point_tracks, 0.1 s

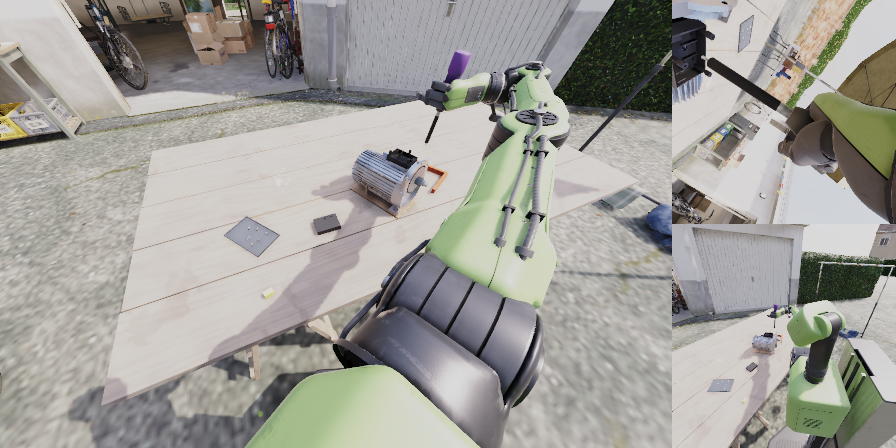R 240 -353 602, -65 -52 55, -75 55 -37, 0, tips 19 61 119, 15 66 125, 6 41 74, -9 35 65. Base. Head -48 50. Camera 567, 0 -64 -77
0: (468.5, 101.1, 0.535)
1: (426.8, 90.3, 0.605)
2: (422.3, 92.7, 0.598)
3: (0.019, 0.061, 0.119)
4: (0.015, 0.066, 0.125)
5: (0.006, 0.041, 0.074)
6: (-0.009, 0.035, 0.065)
base: (0.000, 0.000, 0.000)
head: (-0.838, 0.871)

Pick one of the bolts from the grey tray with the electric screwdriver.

0: (459.5, 99.8, 0.537)
1: (417.5, 90.0, 0.606)
2: (413.3, 92.4, 0.598)
3: (0.020, 0.079, 0.107)
4: (0.021, 0.033, 0.110)
5: (0.006, 0.042, 0.072)
6: (-0.009, 0.037, 0.060)
head: (-0.836, 0.872)
